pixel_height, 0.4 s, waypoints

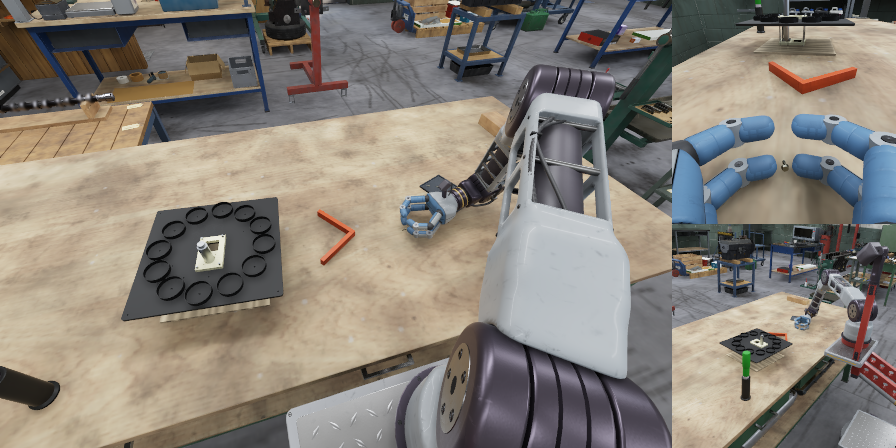R 188 584 528, -90 26 -34, -35 -1 94, 12, tips 18 -14 130, 18 14 130, -18 14 131, -18 -14 130. Base. Head -16 48. Camera 614, 0 74 67, 100 0 0

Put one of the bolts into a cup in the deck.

R404223029500488500499t500500500i500500500m500500500r500500500 B500500500
